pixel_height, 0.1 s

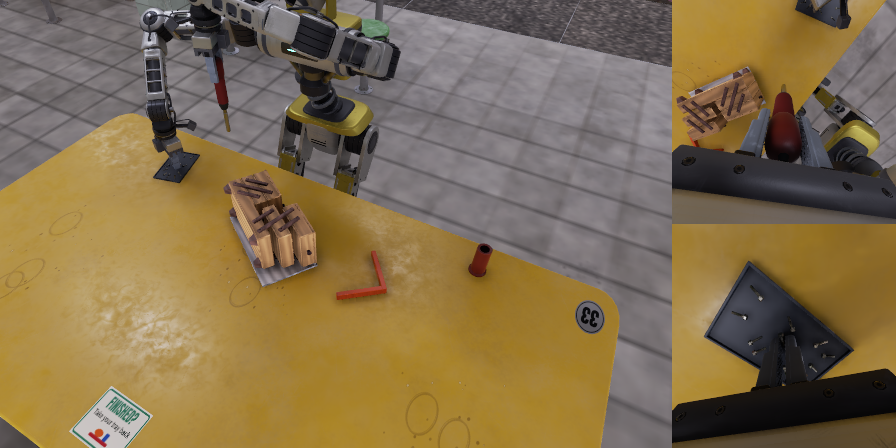R -535 993 1203, 0 100 0, 60 0 -80, 6. L -309 611 1108, -1 100 -1, 14 1 99, 34. Base. Camera 1008, 0 73 68, 100 0 0

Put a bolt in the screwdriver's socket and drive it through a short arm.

R175163014500500500494 L216072398501500499466 B500500500
